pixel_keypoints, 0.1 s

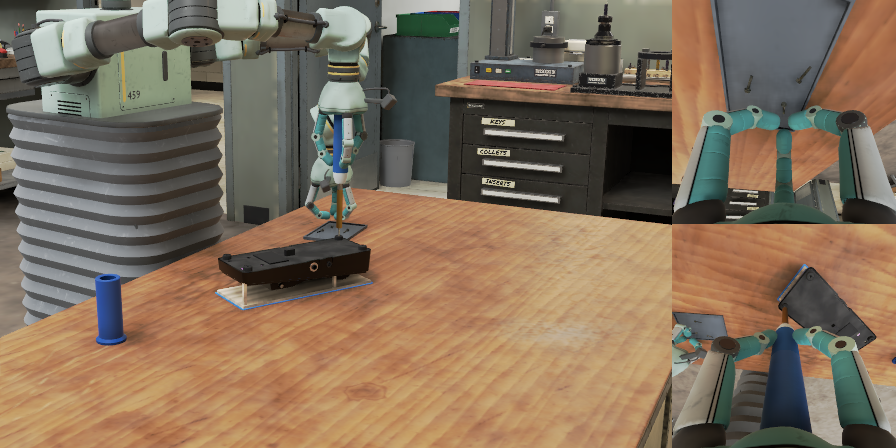R 11 -123 1833, -2 96 26, -74 16 -65, 22, tips 0 -17 146, 17 10 146, -18 11 147. L -7 -15 2197, 2 91 42, -93 17 -32, 12, tips 0 14 132, 12 -7 133, -12 -7 132. Base. Camera 576, 0 -97 -26

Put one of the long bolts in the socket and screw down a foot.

R506309500510402498499405503t498522488i468486476m534482476 L495416500488491500503487501t500500500i500500500m501500500 B500500500
